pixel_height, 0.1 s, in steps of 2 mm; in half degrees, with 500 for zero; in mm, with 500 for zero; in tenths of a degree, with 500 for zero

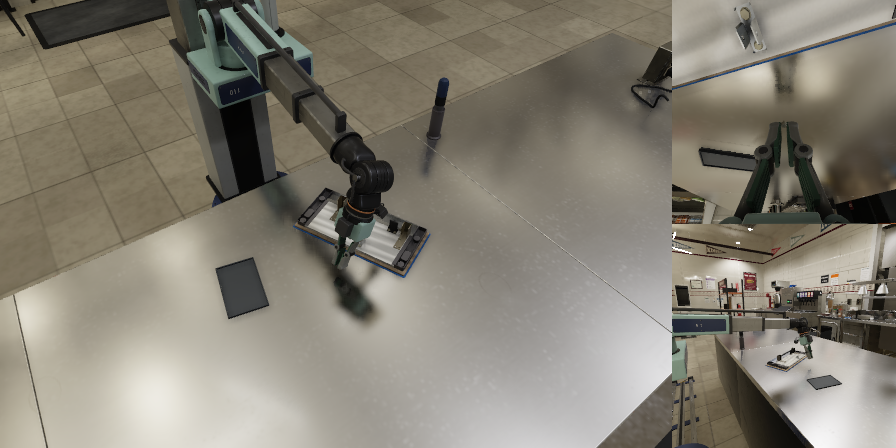R 5 837 634, -28 92 -26, 71 2 -71, 6. Base. Camera 1647, -1 74 67, 100 1 0

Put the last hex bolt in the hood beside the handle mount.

R365251407521492482499
